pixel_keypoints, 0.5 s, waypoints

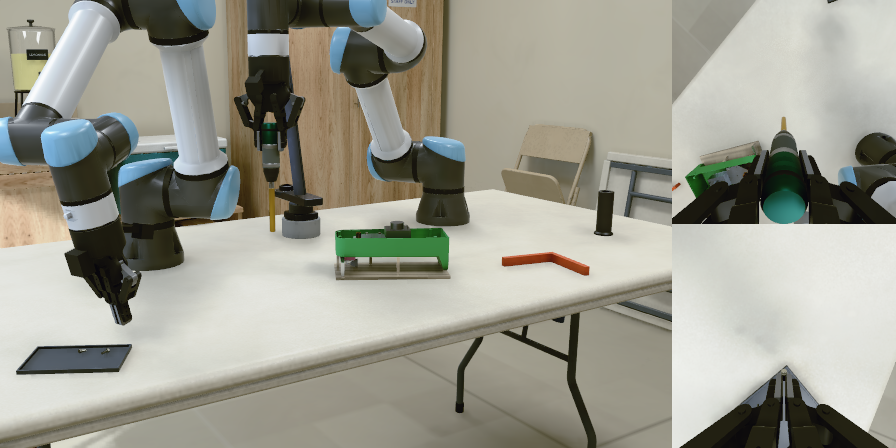R -339 133 1188, 16 92 37, 81 9 -58, 2. L -123 -162 1419, 1 98 21, -97 -4 24, 33. Camera 452, 0 -98 -21

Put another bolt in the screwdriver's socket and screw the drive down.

R295526580345580596350581597 L432272500423369499445370501
